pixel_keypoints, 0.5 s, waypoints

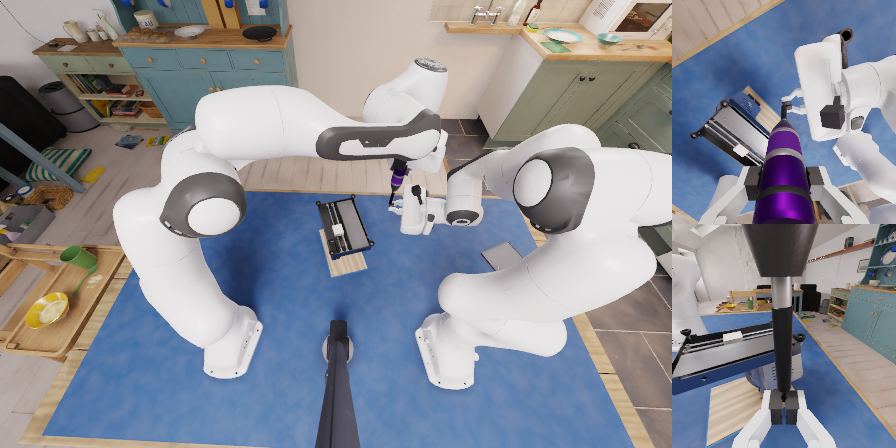R 203 -64 857, -98 -12 18, 21 -81 55, 3. L 192 -164 709, 1 54 84, 89 38 -25, 37. Camera 901, 0 -55 -83

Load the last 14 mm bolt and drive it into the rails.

R590478500555477496555466502 L573362492566416500560413487
